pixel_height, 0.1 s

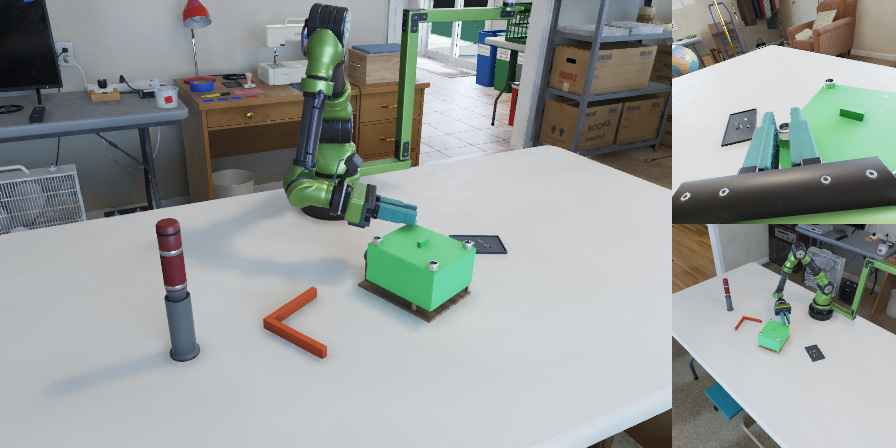R 149 455 973, 98 19 -10, -11 0 -99, 17. Camera 581, 0 44 90, 100 -1 0

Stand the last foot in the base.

R408215122499499494483
